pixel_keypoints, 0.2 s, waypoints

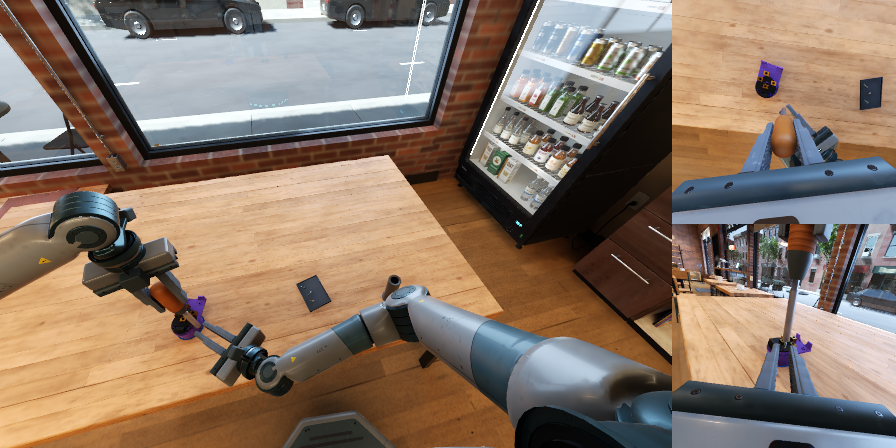R -359 291 679, -87 -19 46, 47 -64 61, 18. L -369 172 559, 0 68 73, 87 -36 34, 34. Base. Camera 778, 0 -69 -73

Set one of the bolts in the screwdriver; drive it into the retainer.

R396679508360664505371645505 L290565507334602503312614509 B500500500
